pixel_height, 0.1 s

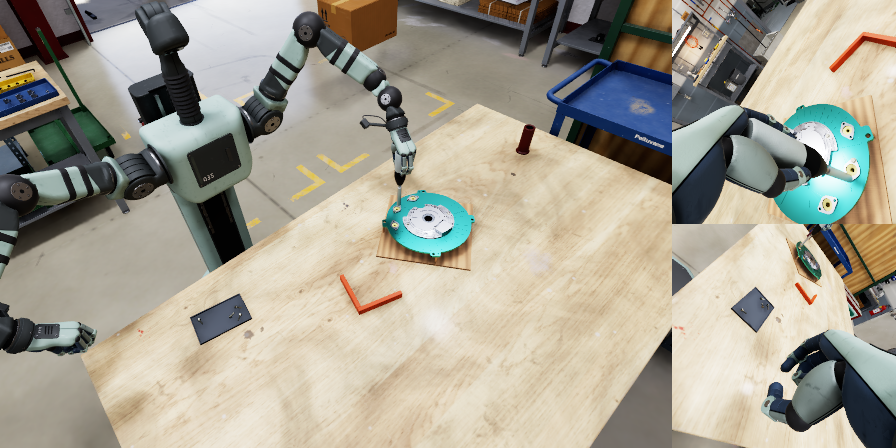R -605 788 422, 0 100 0, 92 0 40, 7, tips 14 25 91, 15 54 92, 6 36 62, -8 34 55. L 137 784 967, -2 100 -6, -43 4 90, 27, tips 13 -19 104, 20 -59 105, 6 -59 105, -8 -36 47. Base. Camera 983, -5 72 69, 100 7 0

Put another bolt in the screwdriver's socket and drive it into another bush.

R080348196t500500500i500501500m500500499r500500500 L400167201500500500485t503471489i498515496m500513495r500500500 B500500500
